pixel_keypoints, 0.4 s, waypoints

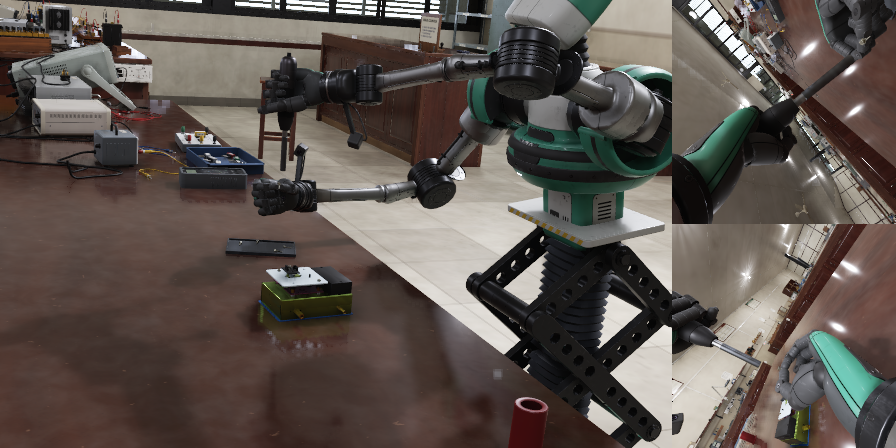R -112 -70 1682, 28 4 -96, -96 0 -28, 0, tips 18 40 106, 19 53 108, 7 44 68, -10 42 59, -21 41 54. L -154 -234 1609, -96 10 -26, 27 13 -95, 0, tips 35 -64 103, 20 -40 66, 5 -39 66, -9 -34 61, -22 -33 59. Base. Camera 540, 8 -96 -26

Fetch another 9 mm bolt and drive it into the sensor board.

R432442491450440490440440490t500501499i500498499m500500500r500499501l500500500 L479308500419314500417314500t500499499i500493494m500494490r499493493l500493491 B500500500
